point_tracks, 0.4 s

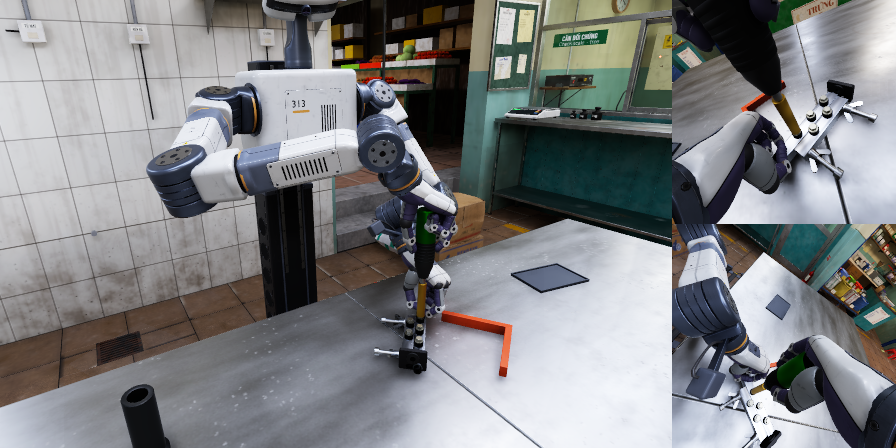R 159 38 727, 0 92 38, 94 -13 33, 28, tips 16 27 124, 24 69 125, 6 71 125, -10 42 56, -22 42 51. L 173 190 815, -14 98 13, -76 -19 62, 0, tips 18 -44 101, 20 -50 104, 7 -45 62, -10 -43 56, -21 -41 51. Camera 474, -2 -94 -35
0: (428.1, 180.3, 0.681)
1: (410.6, 245.9, 0.719)
2: (433.5, 241.9, 0.734)
3: (0.016, 0.027, 0.124)
4: (0.024, 0.069, 0.125)
5: (0.006, 0.071, 0.125)
6: (-0.010, 0.042, 0.056)
7: (-0.022, 0.042, 0.051)
10: (430.1, 259.0, 0.799)
11: (415.7, 314.5, 0.821)
12: (424.4, 317.8, 0.808)
13: (0.018, -0.044, 0.101)
14: (0.020, -0.050, 0.104)
15: (0.007, -0.045, 0.062)
16: (-0.010, -0.043, 0.056)
17: (-0.021, -0.041, 0.051)

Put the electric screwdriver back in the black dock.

0: (430.6, 153.0, 0.663)
1: (416.4, 221.2, 0.703)
2: (432.7, 218.7, 0.714)
3: (0.018, 0.050, 0.116)
4: (0.023, 0.058, 0.122)
5: (0.006, 0.059, 0.121)
6: (-0.011, 0.042, 0.056)
7: (-0.021, 0.042, 0.051)
10: (429.9, 266.5, 0.805)
11: (415.0, 320.7, 0.829)
12: (423.7, 324.3, 0.817)
13: (0.018, -0.046, 0.103)
14: (0.020, -0.047, 0.105)
15: (0.007, -0.045, 0.063)
